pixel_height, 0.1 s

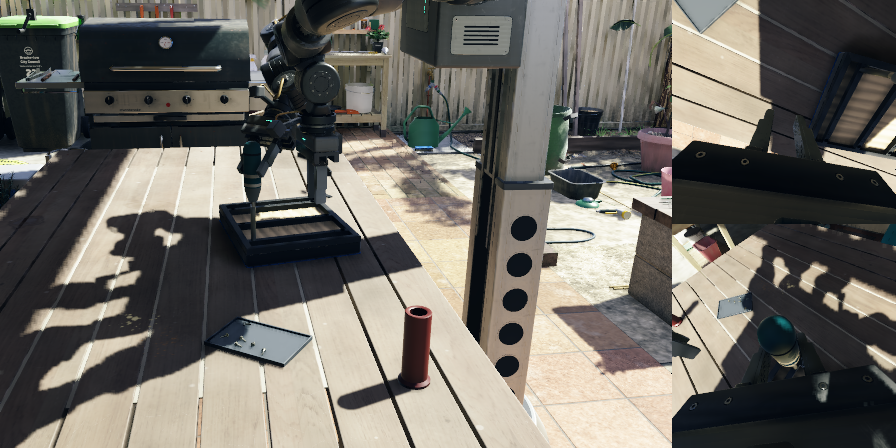R -165 346 1275, -35 63 -69, -90 -1 44, 36. L -30 362 1160, 0 100 0, -35 0 94, 28. Base. Camera 543, 1 34 94, 100 -2 0

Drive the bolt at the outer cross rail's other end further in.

R251168196501501500464 L316193181 B500500500
